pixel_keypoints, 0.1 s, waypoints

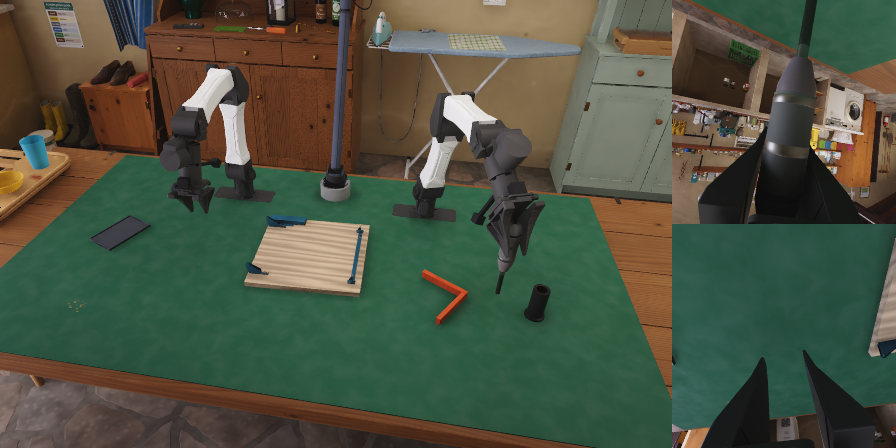R -383 -42 1430, -5 93 36, 98 11 -14, 40. L 368 56 1049, 15 91 -39, 98 -10 14, 35. Camera 916, 0 -82 -58

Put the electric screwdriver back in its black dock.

R362415500353475500374478500 L693445514723517516704521515
